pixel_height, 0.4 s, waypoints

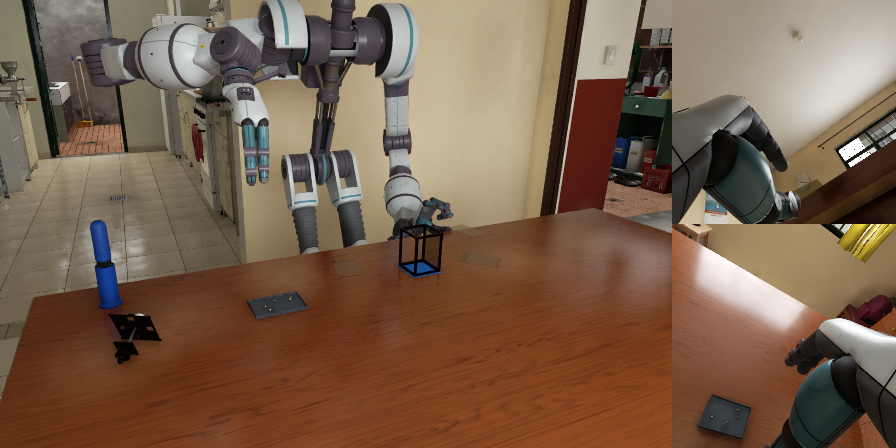R -165 228 1012, 0 100 0, 23 0 -97, 119, tips 21 -13 152, 30 130 154, 6 130 155. L 356 517 1508, 51 3 -86, -2 100 3, 15, tips 21 -33 153, 23 -83 155, 8 -55 93. Base. Camera 522, 0 33 94, 100 0 0

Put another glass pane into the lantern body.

R256166294500500500500t500500500i500500500m500500500 L447222001497497498499t500500500i500500500m500500500 B500500500
